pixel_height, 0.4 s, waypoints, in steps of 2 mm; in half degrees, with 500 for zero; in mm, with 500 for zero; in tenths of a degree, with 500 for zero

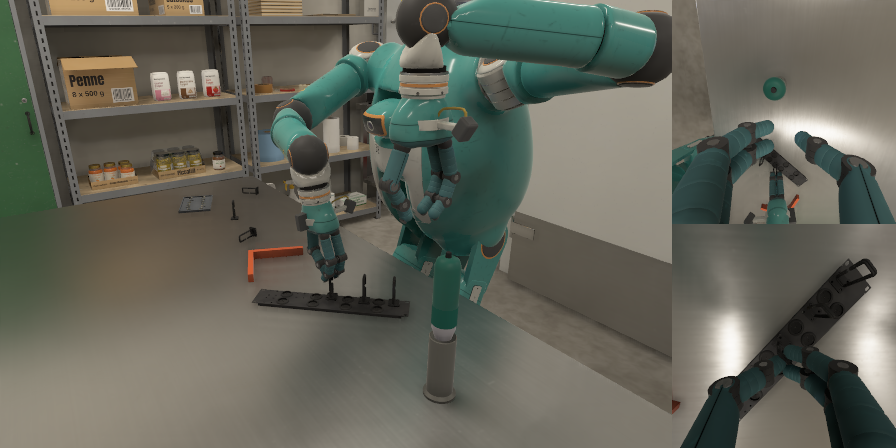R -25 431 858, 13 99 -2, 57 -9 -82, 0, tips 0 -7 144, 12 8 146, -12 6 145. L 106 218 619, 0 100 0, -86 0 -52, 22, tips 0 20 145, 12 -19 147, -12 -18 146. Base. Camera 1259, -1 36 93, 100 2 0

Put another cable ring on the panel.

R327273412500500501501t500501500i500498499m500500500 L417207521500500500501t500499500i500500500m500500500
